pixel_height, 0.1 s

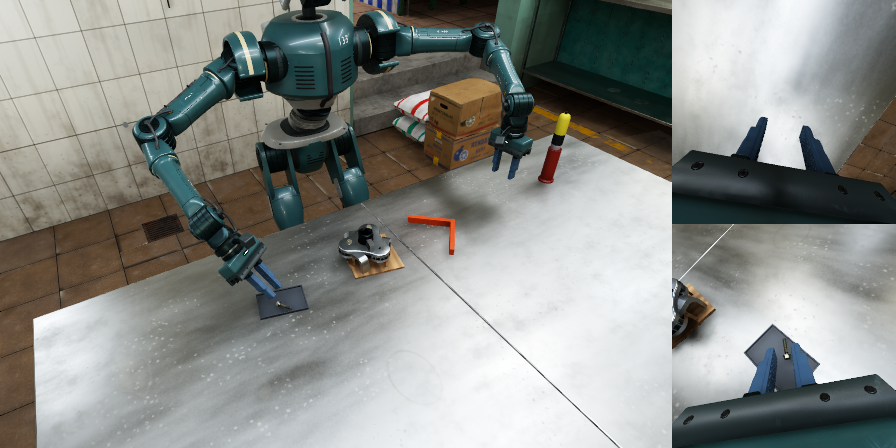R -167 746 717, 63 74 -24, -36 0 -93, 21. L 480 714 1150, 0 100 1, -59 0 81, 46. Base. Camera 806, -2 62 79, 100 3 0

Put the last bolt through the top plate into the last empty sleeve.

R274292044 L503170091500500500500
